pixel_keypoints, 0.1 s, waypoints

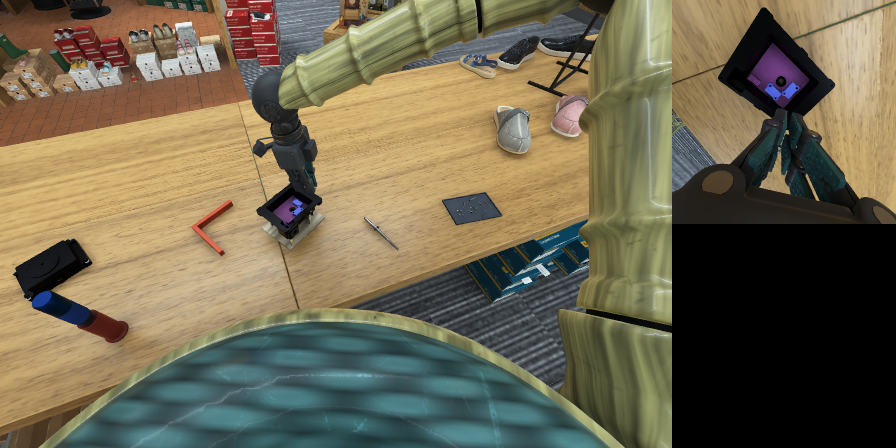R -77 -100 693, 14 55 82, 24 -83 51, 6. Base. Camera 657, 0 -59 -81

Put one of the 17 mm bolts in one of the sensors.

R435396525454453521456444515 B500500500
